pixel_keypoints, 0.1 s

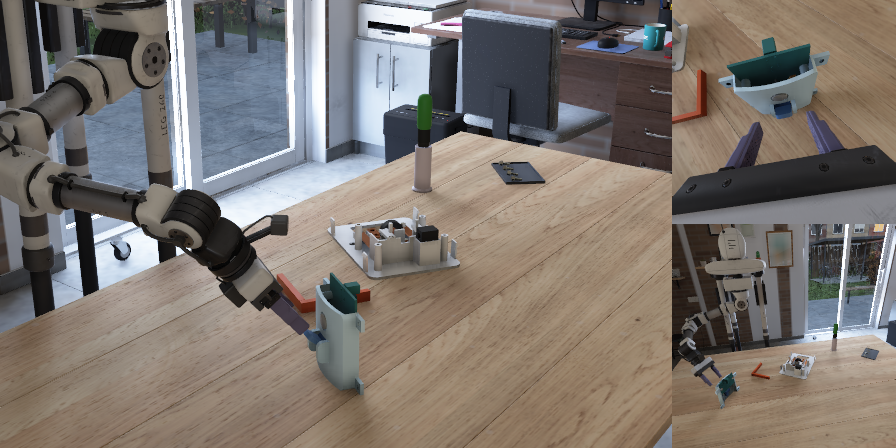R -66 135 1444, 59 63 50, 36 35 -87, 62. Base. Camera 779, 0 -93 -37

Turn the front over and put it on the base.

R410574507452627506470663507 B500500500
